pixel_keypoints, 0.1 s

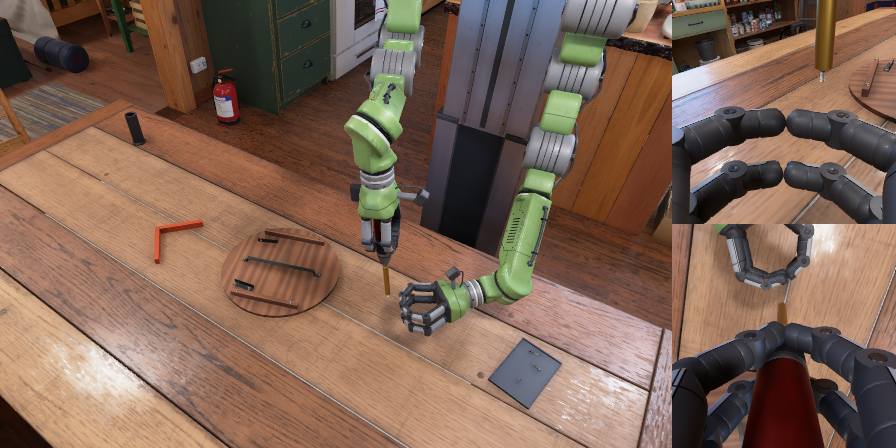R 93 39 944, 13 78 62, -32 62 -71, 0, tips 20 -5 145, 18 6 145, -18 8 145, -18 -11 146. L 139 194 1043, -97 25 -6, -20 -55 81, 0, tips 18 8 130, 18 -7 130, -18 -8 130, -18 8 130. Base. Camera 1710, 0 -74 -68

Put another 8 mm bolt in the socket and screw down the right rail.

R526443529531511528529521528t498509496i500487494m500487493r500514494 L628620475572634495574647488t500502501i500497500m500497500r500502500 B500500500
